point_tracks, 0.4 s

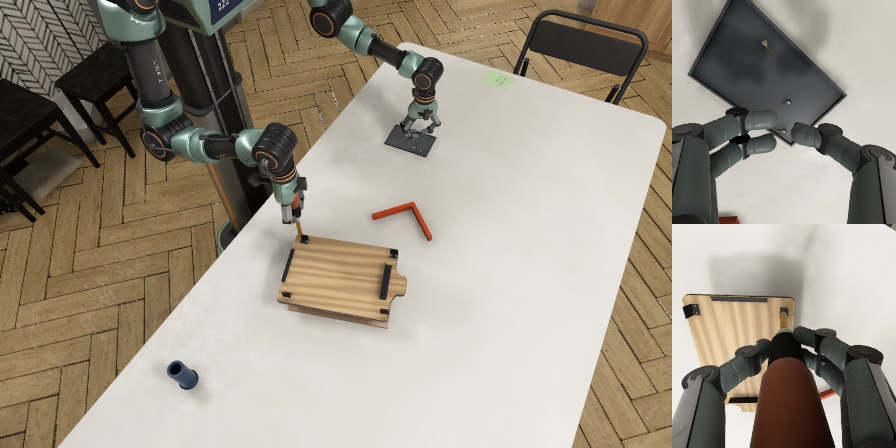R -100 -30 1058, 8 51 86, 12 -86 50, 18, tips 0 -18 145, 12 16 146, -12 18 146. L 267 -286 1425, 5 55 83, 98 -17 5, 11, tips 0 14 130, 12 -13 131, -12 -14 130. Base. Camera 1088, -5 -56 -83
0: (284.3, 180.8, 0.955)
1: (291.7, 217.3, 1.048)
2: (294.4, 203.8, 1.067)
3: (0.000, -0.018, 0.145)
4: (0.012, 0.016, 0.146)
5: (-0.012, 0.018, 0.146)
10: (422.2, 105.1, 1.325)
11: (422.6, 133.3, 1.426)
12: (413.2, 134.8, 1.424)
13: (0.000, 0.014, 0.130)
14: (0.012, -0.013, 0.131)
15: (-0.012, -0.014, 0.130)
base: (0.000, 0.000, 0.000)

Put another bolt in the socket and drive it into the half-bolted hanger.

0: (284.9, 183.1, 0.961)
1: (292.7, 216.6, 1.058)
2: (294.4, 208.3, 1.070)
3: (0.000, 0.013, 0.129)
4: (0.012, -0.007, 0.136)
5: (-0.012, -0.009, 0.134)
10: (422.1, 105.1, 1.325)
11: (422.5, 133.2, 1.426)
12: (413.3, 134.7, 1.424)
14: (0.012, -0.014, 0.131)
15: (-0.012, -0.013, 0.130)
